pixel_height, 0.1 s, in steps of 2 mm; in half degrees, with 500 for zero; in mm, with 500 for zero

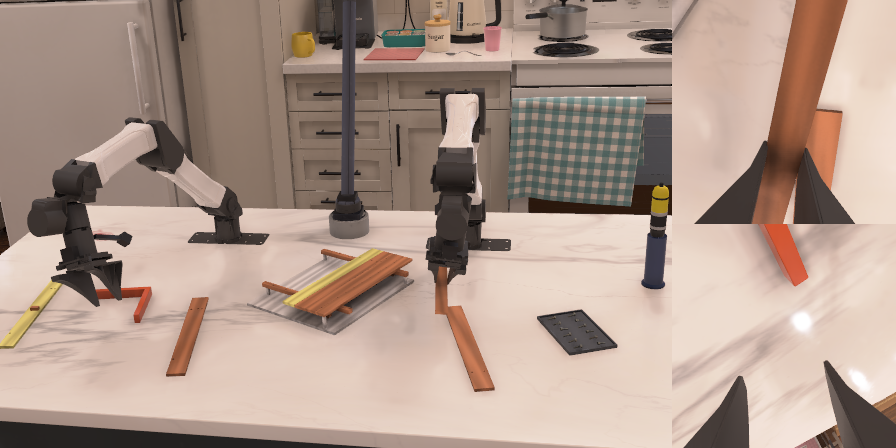R -514 803 1630, 21 89 -41, 92 -32 -22, 53. L 168 797 1631, -16 99 1, 98 16 -11, 22. Camera 1634, -2 38 93, 100 6 0

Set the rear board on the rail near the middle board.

R089298413496498507500 L425277419499515502495
